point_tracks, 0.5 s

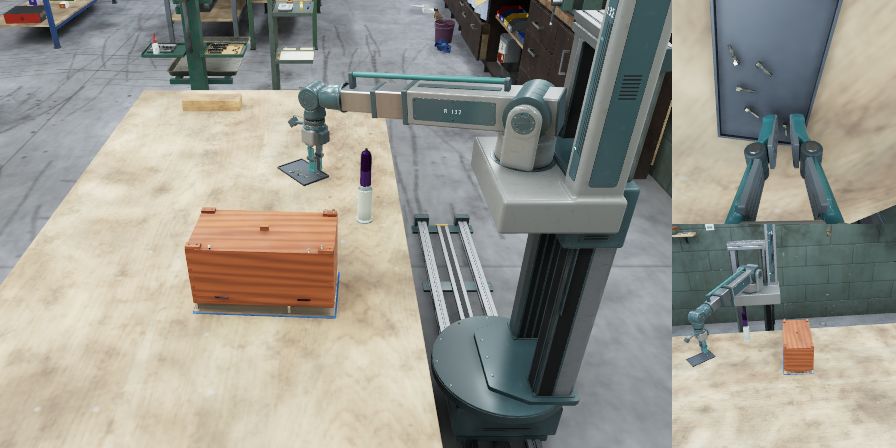R -63 -179 1861, 0 84 55, 66 -41 63, 12. Base. Camera 899, 0 -84 -55
0: (313.6, 129.2, 1.796)
1: (311.0, 166.9, 1.851)
2: (318.0, 163.2, 1.871)
base: (0.000, 0.000, 0.000)

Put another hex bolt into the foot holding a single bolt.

0: (314.0, 133.8, 1.802)
1: (311.5, 171.2, 1.858)
2: (318.2, 167.5, 1.878)
